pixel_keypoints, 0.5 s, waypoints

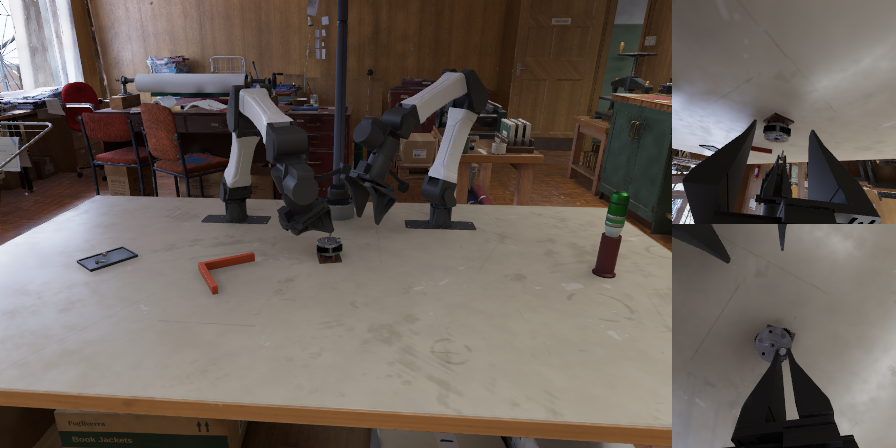R -16 8 1096, 31 77 55, 62 27 -74, 11. L 84 -19 1189, -42 91 -1, 59 26 -77, 68. Camera 476, 0 -94 -35

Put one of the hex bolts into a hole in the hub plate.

R474452503489511502494517506 L552423500544495498520480502
